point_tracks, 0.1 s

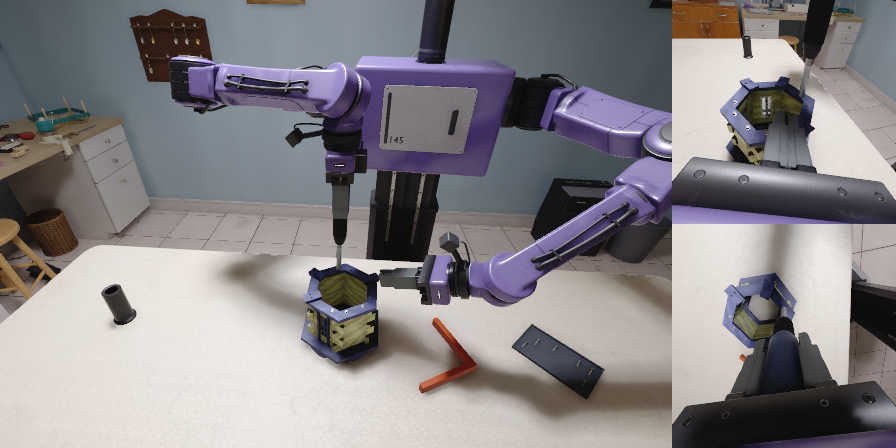R 10 -35 630, 0 83 56, 8 -56 83, 35. L 101 108 638, -88 6 46, 39 -43 81, 2. Base. Camera 620, 1 -83 -56
0: (340.5, 146.7, 0.563)
1: (339.2, 212.7, 0.607)
2: (340.9, 198.5, 0.652)
10: (448.7, 278.1, 0.582)
11: (387.1, 274.0, 0.647)
12: (384.2, 280.3, 0.629)
base: (0.000, 0.000, 0.000)

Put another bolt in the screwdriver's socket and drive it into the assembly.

0: (340.5, 147.7, 0.564)
1: (339.4, 212.1, 0.612)
2: (340.8, 200.6, 0.649)
10: (437.0, 286.8, 0.599)
11: (377.4, 278.4, 0.660)
12: (374.3, 285.9, 0.642)
